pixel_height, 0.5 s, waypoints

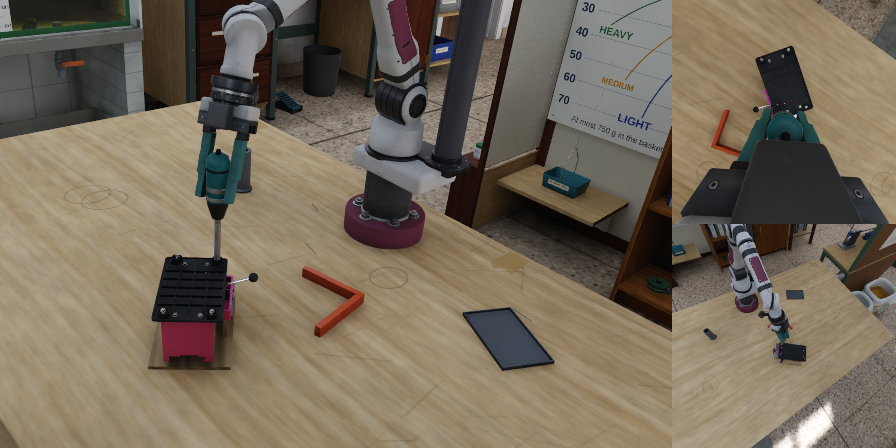R -141 471 906, -12 94 -33, -94 0 33, 37. Camera 699, 5 49 87, 100 -9 0

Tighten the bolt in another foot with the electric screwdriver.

R214193226500500500490
